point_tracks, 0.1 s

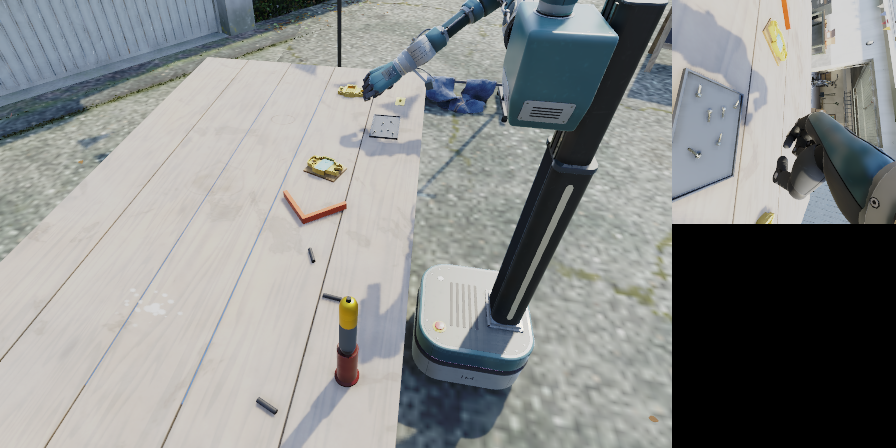R 114 -426 1459, -42 27 87, -74 45 -50, 5, tips 17 33 106, 18 62 107, 6 43 74, -10 40 66, -22 39 59. Base. Camera 1538, -1 -73 -69
0: (387.3, 77.1, 1.355)
1: (371.3, 96.1, 1.465)
2: (366.2, 98.3, 1.453)
3: (0.017, 0.033, 0.106)
4: (0.018, 0.062, 0.107)
5: (0.006, 0.043, 0.074)
6: (-0.010, 0.040, 0.066)
7: (-0.022, 0.039, 0.059)
base: (0.000, 0.000, 0.000)

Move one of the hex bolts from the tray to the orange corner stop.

0: (384.0, 76.9, 1.366)
1: (372.4, 97.9, 1.479)
2: (366.6, 99.6, 1.468)
3: (0.018, 0.032, 0.106)
4: (0.018, 0.062, 0.108)
7: (-0.021, 0.039, 0.059)
